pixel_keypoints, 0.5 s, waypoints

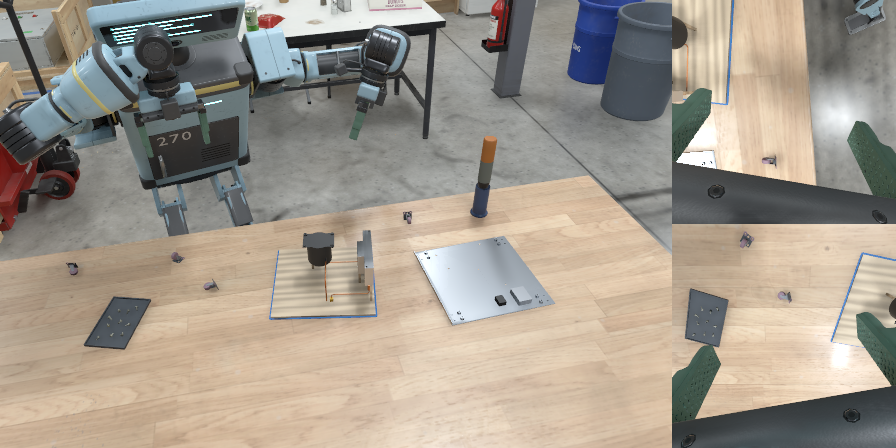R -337 -171 1138, 4 79 62, 91 -28 30, 110. L 53 -246 1372, -29 85 44, 13 -42 90, 110. Base. Camera 927, -4 -78 -62

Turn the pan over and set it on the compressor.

R329302500312391501372370500 L514323430499372441514411450 B500500500
